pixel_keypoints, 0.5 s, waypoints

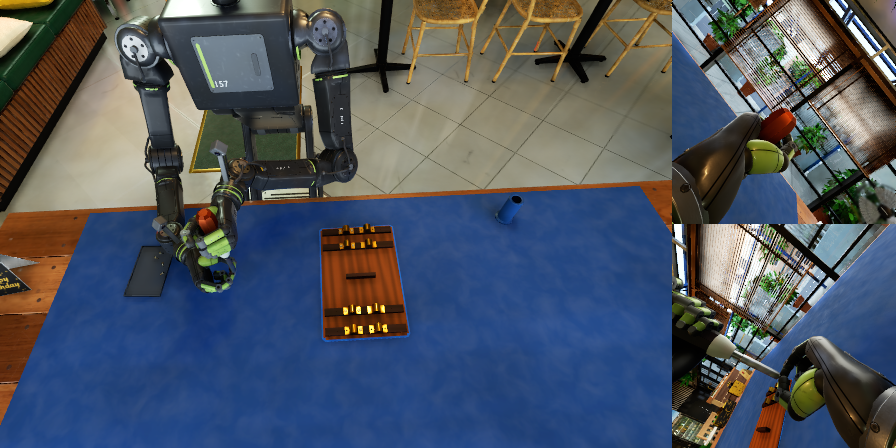R -225 113 764, 99 -2 -10, -3 85 -53, 0, tips 18 39 106, 20 52 108, 6 45 64, -10 42 57, -22 42 52. L -275 47 596, -67 57 -47, -74 -49 47, 0, tips 35 -64 102, 20 -37 68, 5 -36 68, -9 -32 64, -22 -30 62. Base. Camera 824, -2 -53 -85

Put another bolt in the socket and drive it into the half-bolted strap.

R351572499401566500399578500t501504498i501497498m500499500r501499500l500500500 L400482498342531501348541500t500498499i501491489m500490491r499488490l500489486 B500500500
